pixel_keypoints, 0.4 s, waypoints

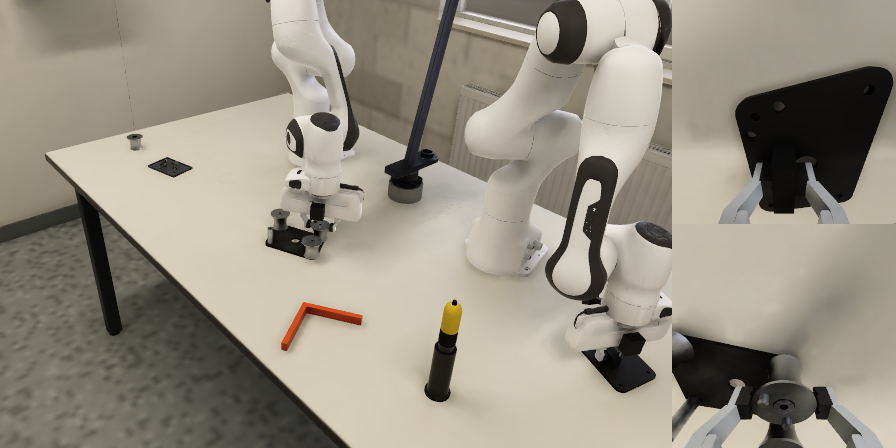R -40 2 1452, -6 84 54, 98 16 -14, 49. L 539 256 1139, -4 85 53, 97 -8 21, 16. Camera 818, 4 -85 -53

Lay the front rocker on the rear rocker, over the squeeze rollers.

R485437500468496500499503499 L788621500774690499765692502
